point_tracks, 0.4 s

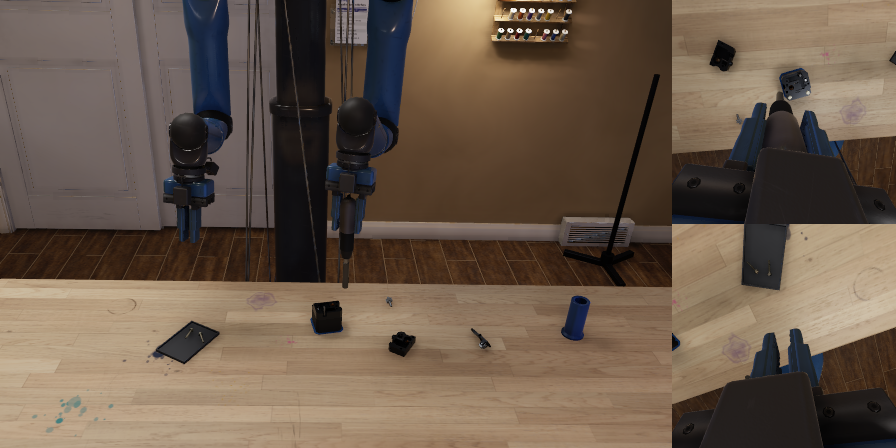R -314 24 1354, -6 96 29, -98 -11 15, 14. L 22 3 1303, -8 96 26, -97 -14 19, 36. Base. Camera 877, 3 -88 -48
0: (188.1, 179.6, 1.320)
1: (195.9, 235.1, 1.352)
2: (181.0, 233.3, 1.357)
10: (351.2, 166.9, 1.272)
11: (332.6, 222.4, 1.308)
12: (359.3, 226.1, 1.298)
base: (0.000, 0.000, 0.000)

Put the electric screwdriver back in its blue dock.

0: (188.2, 179.6, 1.320)
1: (196.0, 235.1, 1.352)
2: (181.1, 233.3, 1.357)
10: (397.0, 167.8, 1.273)
11: (389.4, 225.9, 1.298)
12: (399.1, 226.1, 1.298)
